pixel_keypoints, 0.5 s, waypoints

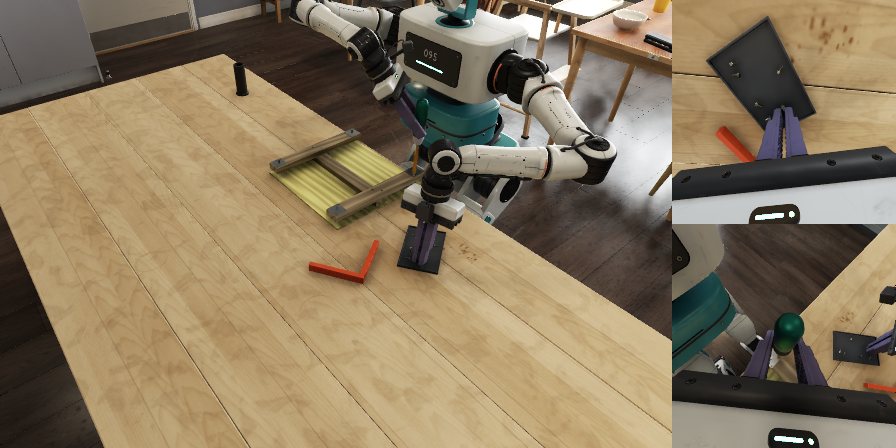R 219 -243 1279, 60 71 37, -29 62 -73, 32. L 197 78 1166, -10 84 54, 79 40 -47, 6. Base. Camera 839, -1 -76 -65

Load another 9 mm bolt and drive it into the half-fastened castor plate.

R558302500584355491583361509 L589491488588555498576546501 B500500500
